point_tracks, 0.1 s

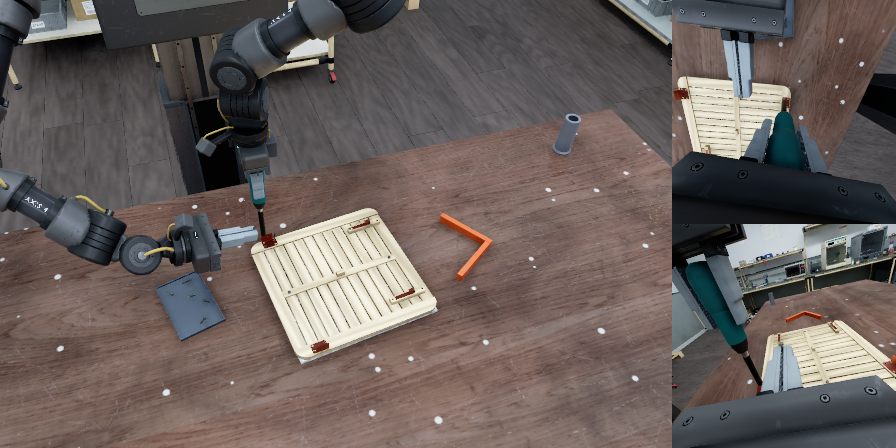R -167 20 1131, 90 -17 40, 40 68 -62, 2. L -157 -76 1143, -1 67 74, -28 -71 64, 34. Base. Camera 1007, 1 -67 -74
0: (187.6, 244.5, 1.084)
1: (247.6, 229.2, 1.138)
2: (251.0, 236.9, 1.125)
10: (249.2, 136.8, 1.053)
11: (252.8, 175.1, 1.160)
12: (258.1, 193.7, 1.125)
base: (0.000, 0.000, 0.000)

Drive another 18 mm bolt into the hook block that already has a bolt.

0: (187.6, 244.5, 1.084)
1: (247.4, 229.1, 1.138)
2: (251.0, 237.1, 1.125)
10: (245.4, 118.4, 1.012)
11: (250.4, 165.8, 1.108)
12: (253.9, 172.5, 1.095)
